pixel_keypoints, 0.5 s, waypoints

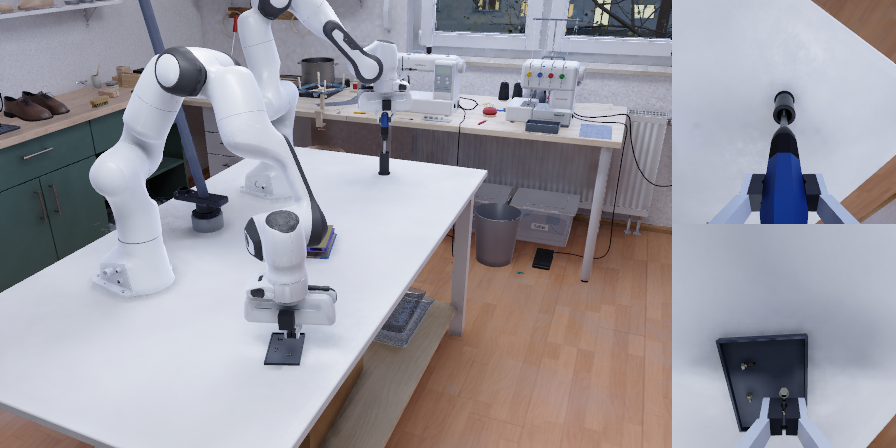R -98 241 1369, 3 89 46, 99 2 -12, 2. L 183 -394 2314, 2 91 41, 100 -5 6, 28. Camera 1587, -2 -91 -42

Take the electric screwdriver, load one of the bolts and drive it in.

R458558525462609545474609542 L558277461560327462555327463
